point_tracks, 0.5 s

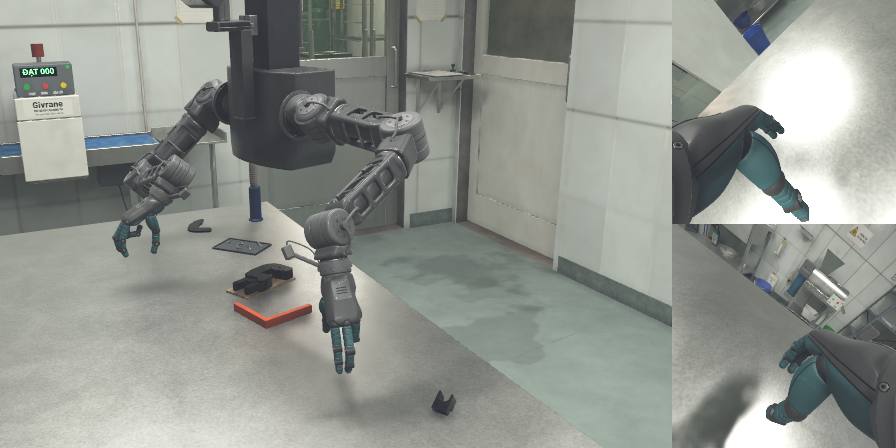R -507 67 1831, -5 96 27, -89 7 -44, 57, tips 15 11 125, 23 82 126, 6 83 125, -10 40 66. L -2 231 1343, -2 86 50, -28 -49 82, 96, tips 15 12 123, 23 -105 124, 7 -106 125, -10 -41 66. Base. Camera 700, -1 -95 -30
0: (137.3, 203.8, 1.798)
1: (153.4, 247.5, 1.848)
2: (123.0, 250.3, 1.814)
3: (0.015, 0.011, 0.125)
4: (0.023, 0.082, 0.126)
5: (0.006, 0.083, 0.125)
6: (-0.010, 0.040, 0.066)
10: (335.3, 293.9, 1.283)
11: (325.5, 326.8, 1.391)
12: (342.7, 365.7, 1.295)
13: (0.015, 0.012, 0.123)
14: (0.023, -0.105, 0.124)
15: (0.007, -0.106, 0.125)
16: (-0.010, -0.041, 0.066)
base: (0.000, 0.000, 0.000)

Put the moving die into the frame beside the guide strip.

0: (137.4, 203.8, 1.798)
1: (153.5, 247.5, 1.848)
2: (122.9, 250.3, 1.814)
4: (0.023, 0.083, 0.126)
5: (0.006, 0.084, 0.125)
10: (399.2, 297.5, 1.262)
11: (376.7, 338.3, 1.356)
12: (413.5, 370.5, 1.267)
